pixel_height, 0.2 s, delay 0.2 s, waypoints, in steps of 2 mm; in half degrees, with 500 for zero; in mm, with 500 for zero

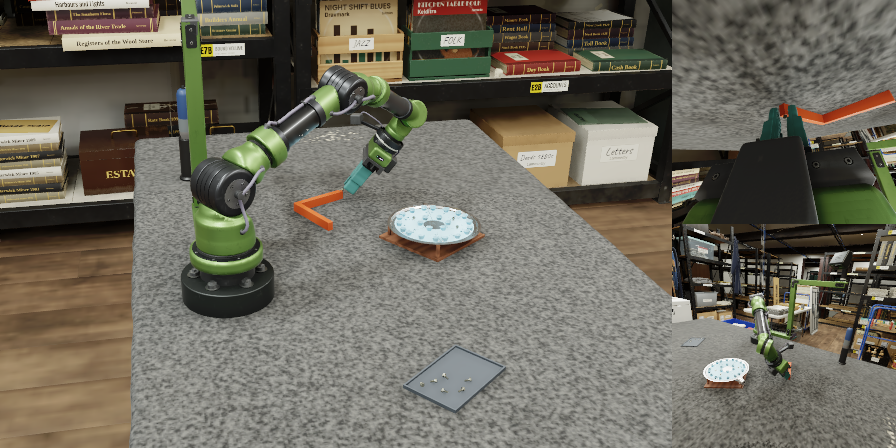R 43 738 1772, -59 81 3, -4 0 -100, 13. Camera 1534, 0 43 90, 100 -1 0

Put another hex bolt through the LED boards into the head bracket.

R351187394501499528500
